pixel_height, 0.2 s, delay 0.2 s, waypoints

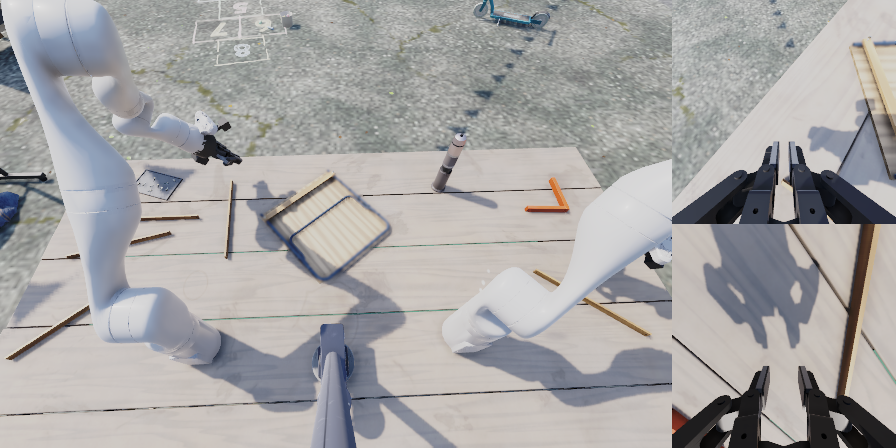R 695 755 347, 0 100 0, -61 0 -79, 32. L -328 709 684, 44 83 35, 62 0 -78, 10. Camera 811, 0 85 52, 100 0 0

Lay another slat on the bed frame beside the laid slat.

R588259057500498500500 L204157100483474518500
